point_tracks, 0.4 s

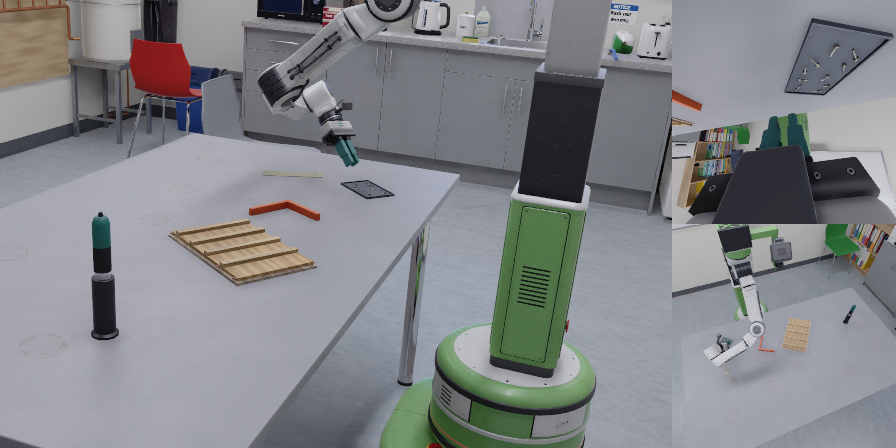R 44 -181 2244, 41 87 -26, 67 -10 74, 14. Base. Camera 682, 7 -94 -34
0: (332.9, 124.8, 2.275)
1: (346.4, 160.1, 2.231)
2: (354.0, 159.7, 2.256)
base: (0.000, 0.000, 0.000)

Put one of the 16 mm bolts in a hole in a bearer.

0: (336.9, 132.7, 2.355)
1: (351.0, 165.6, 2.306)
2: (359.4, 164.3, 2.327)
